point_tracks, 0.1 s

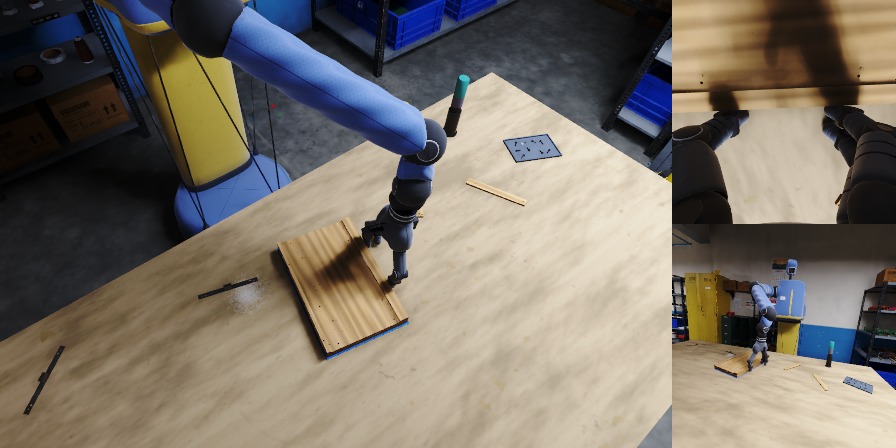R 114 90 1093, -14 62 77, -32 -76 56, 100, tips 0 -59 177, 15 63 178, -15 66 178. Base. Camera 954, 1 -60 -80
0: (393.5, 230.0, 1.001)
1: (391.2, 280.6, 1.059)
2: (372.5, 240.6, 1.127)
3: (0.000, -0.059, 0.177)
4: (0.015, 0.063, 0.178)
5: (-0.015, 0.066, 0.178)
base: (0.000, 0.000, 0.000)

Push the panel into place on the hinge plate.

0: (393.8, 230.2, 1.000)
1: (391.5, 280.7, 1.059)
2: (372.9, 240.8, 1.126)
3: (0.000, -0.061, 0.178)
4: (0.015, 0.061, 0.179)
5: (-0.015, 0.062, 0.179)
